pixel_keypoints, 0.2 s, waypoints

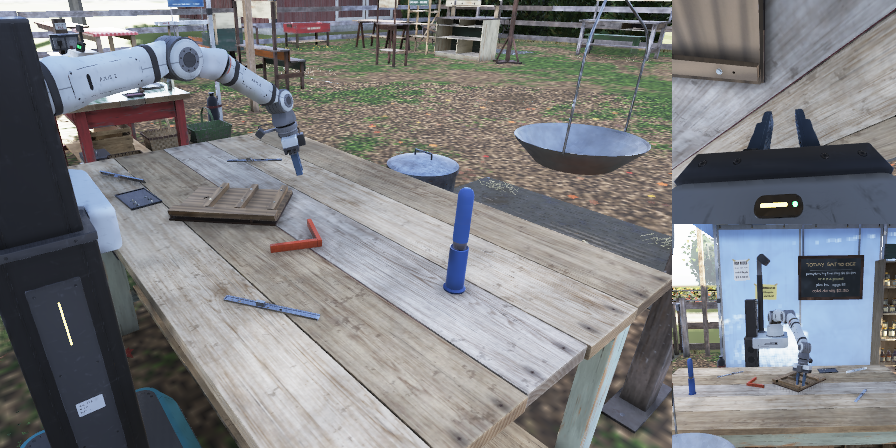R -120 -177 1521, 24 87 43, -7 -43 90, 30. Base. Camera 578, 0 -90 -44

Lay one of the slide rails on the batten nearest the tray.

R452365500 B550500500
